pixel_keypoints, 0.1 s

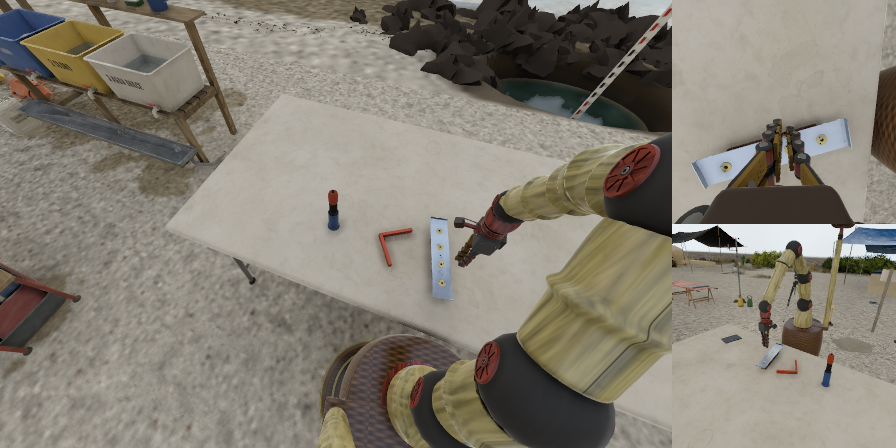R 413 119 822, -1 57 82, -39 75 -53, 6. Base. Camera 858, 0 -53 -85

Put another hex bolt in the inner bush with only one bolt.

R634524504617548504616554511
